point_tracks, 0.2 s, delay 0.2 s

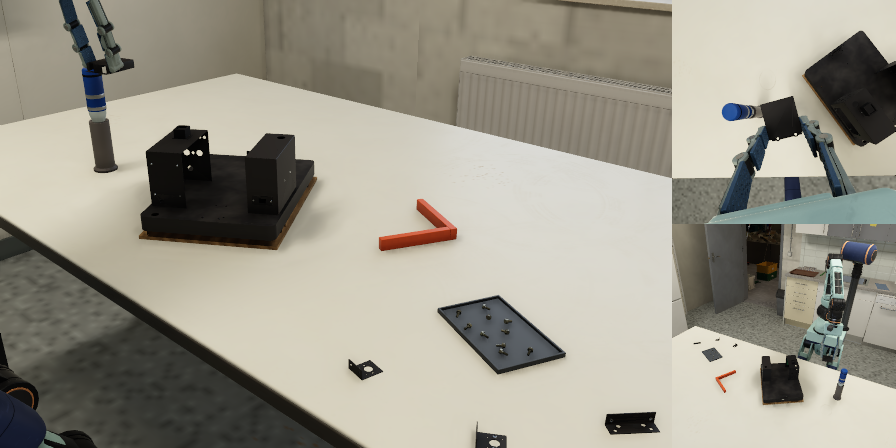R -419 -297 1271, 14 78 61, 85 22 -47, 55. Base. Camera 514, 0 -91 -42
0: (74.1, -10.5, 1.198)
1: (84.2, 53.5, 1.289)
2: (113.6, 57.9, 1.254)
base: (0.000, 0.000, 0.000)

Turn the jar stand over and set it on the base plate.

0: (93.9, -3.6, 1.214)
1: (119.0, 59.3, 1.302)
2: (125.6, 66.5, 1.248)
